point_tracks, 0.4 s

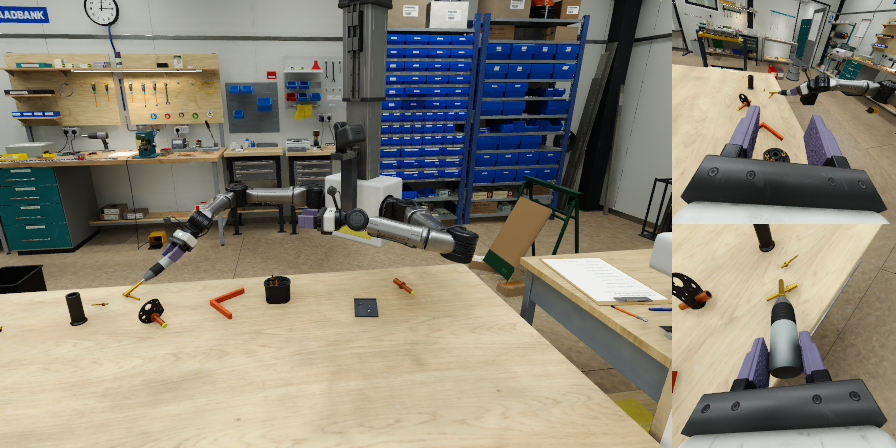R -632 122 1485, -52 76 -40, -76 -19 62, 37. L -103 -18 1257, -99 -4 12, 13 -31 94, 56. Base. Camera 689, -1 -95 -32
0: (190.0, 230.9, 1.533)
1: (172.9, 256.9, 1.468)
2: (165.4, 253.2, 1.503)
10: (340.0, 218.8, 1.243)
11: (305.4, 214.0, 1.293)
12: (300.6, 220.9, 1.222)
base: (0.000, 0.000, 0.000)

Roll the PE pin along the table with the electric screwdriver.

0: (190.5, 233.5, 1.539)
1: (170.8, 258.1, 1.484)
2: (168.2, 256.8, 1.497)
10: (340.0, 218.8, 1.243)
11: (305.4, 214.0, 1.293)
12: (300.5, 220.9, 1.222)
